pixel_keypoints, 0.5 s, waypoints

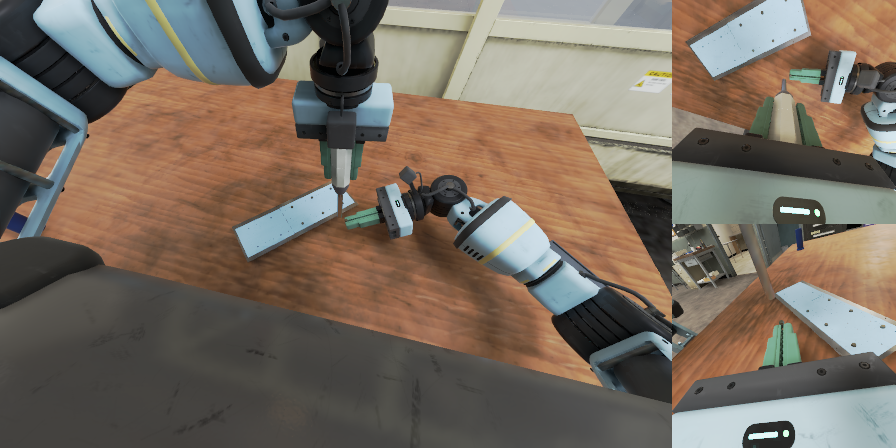R 34 -4 504, -96 26 13, -15 -83 53, 2. L 8 -86 354, 0 52 85, 100 5 -3, 30. Base. Camera 1249, 0 -53 -85

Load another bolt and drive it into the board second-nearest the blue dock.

R560476497508501501506493494 L506313529515424521493423520 B500500500
